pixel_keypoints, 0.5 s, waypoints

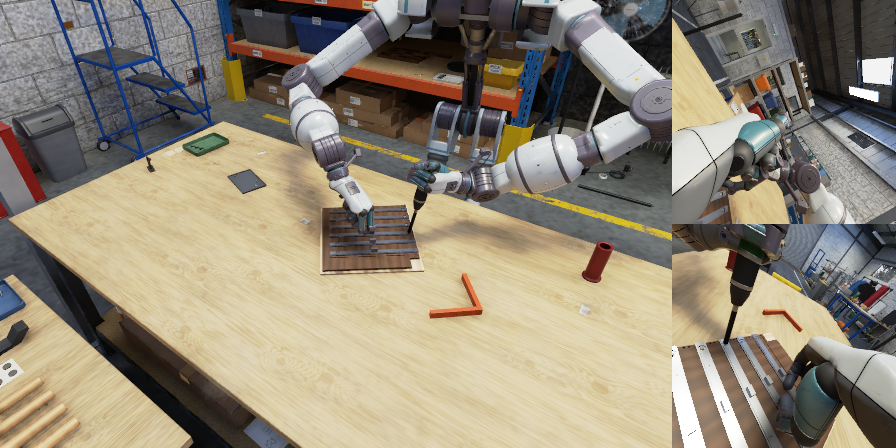R 67 18 1278, 3 80 60, 54 49 -68, 1, tips 24 43 133, 27 74 135, 8 54 93. L 191 -168 1213, -87 -44 24, 46 -51 73, 0, tips 71 -123 96, 31 -45 84, 7 -42 78. Base. Camera 844, -3 -80 -60

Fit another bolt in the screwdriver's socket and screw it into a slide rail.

R522457500521506498522509502t500500500i500500500m500500500 L605436501567409501565413501t500500500i500499496m500497497 B500500500
